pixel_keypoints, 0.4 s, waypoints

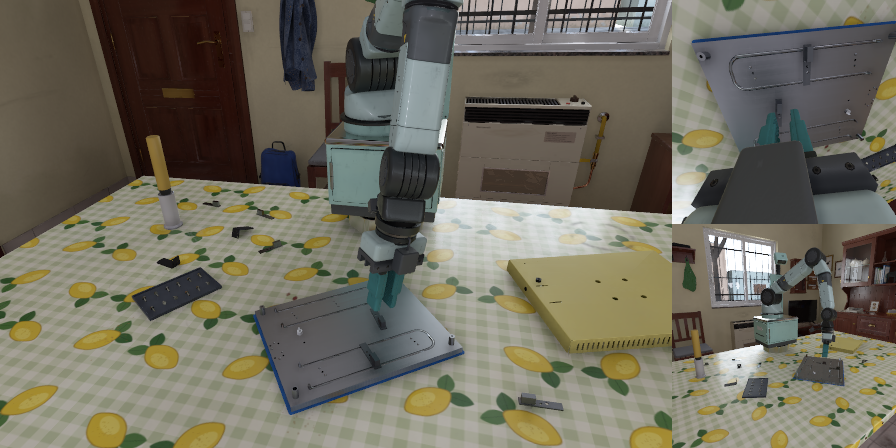R 76 125 733, -13 89 44, -88 10 -46, 20. Camera 1282, -4 -88 -46

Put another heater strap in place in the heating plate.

R546526502555615499533621513
